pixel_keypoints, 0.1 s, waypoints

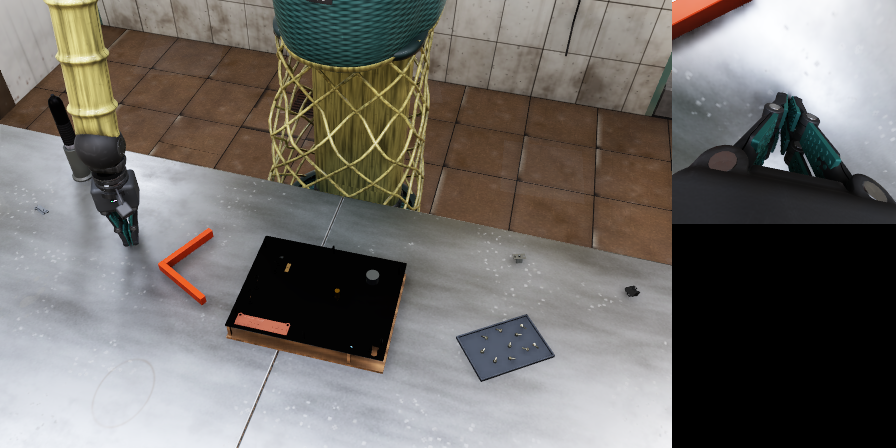R -429 16 1337, 0 69 72, -98 15 -14, 4. Base. Camera 1762, 0 -69 -73

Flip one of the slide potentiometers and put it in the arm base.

R279446498298508497290509498
